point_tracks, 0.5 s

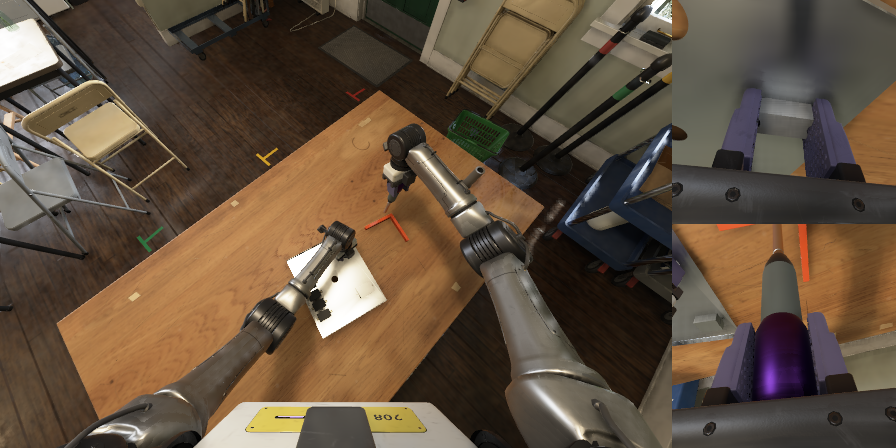R 201 -116 725, 11 56 82, 88 -44 18, 36. L 32 113 878, 9 45 89, 76 -61 23, 35. Base. Head 0 69. Camera 883, 0 -36 -93
0: (402.2, 157.5, 0.626)
1: (389.8, 190.6, 0.719)
2: (404.1, 183.5, 0.730)
10: (341.0, 240.2, 0.772)
11: (348.4, 247.4, 0.885)
12: (337.8, 256.3, 0.872)
base: (0.000, 0.000, 0.000)
head: (0.002, 1.200)

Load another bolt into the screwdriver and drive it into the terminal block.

0: (402.3, 157.1, 0.625)
1: (394.5, 188.0, 0.722)
2: (399.7, 185.5, 0.726)
10: (343.2, 238.6, 0.741)
11: (346.3, 248.4, 0.851)
12: (342.1, 251.5, 0.847)
